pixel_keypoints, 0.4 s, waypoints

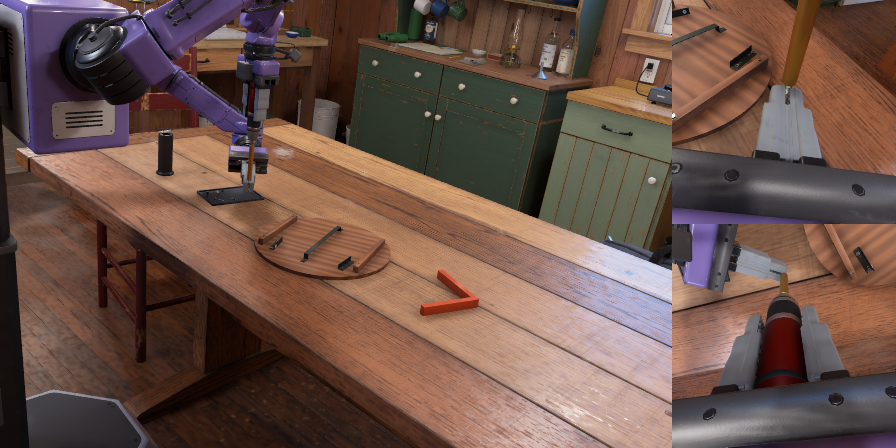R -183 -249 1507, -12 91 39, 66 36 -65, 31. L -207 -93 1586, 11 67 -73, -98 -5 -19, 2. Base. Camera 639, 12 -92 -38

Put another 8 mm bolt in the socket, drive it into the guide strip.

R422253500416331493421335507 L412393499407437499419438500 B500500500
